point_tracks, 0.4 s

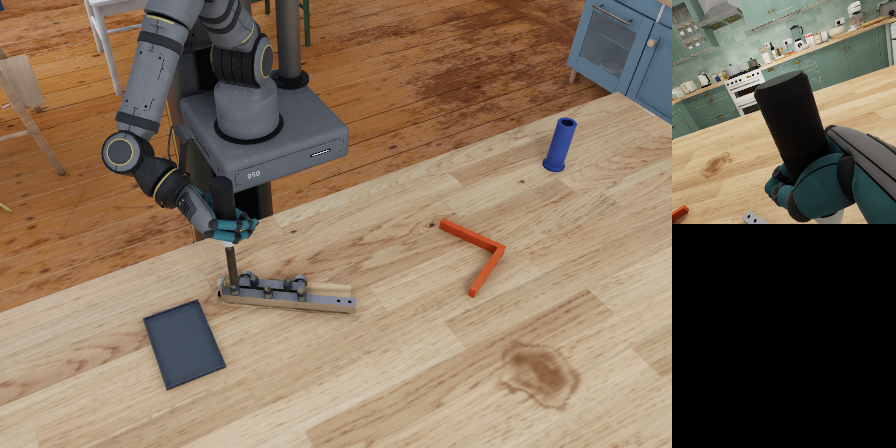R -129 1 949, 88 20 44, 16 73 -66, 0, tips 12 39 101, 18 38 103, 4 37 102. Base. Camera 846, 1 -72 -70
0: (173.2, 207.3, 0.897)
1: (250.3, 219.0, 0.956)
2: (251.2, 228.6, 0.943)
3: (0.012, 0.039, 0.101)
4: (0.018, 0.038, 0.103)
5: (0.004, 0.037, 0.102)
base: (0.000, 0.000, 0.000)

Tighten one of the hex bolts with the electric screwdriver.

0: (179.8, 196.0, 0.898)
1: (256.9, 207.5, 0.956)
2: (257.9, 216.9, 0.943)
3: (0.022, 0.062, 0.089)
4: (0.015, 0.011, 0.082)
5: (0.004, 0.031, 0.098)
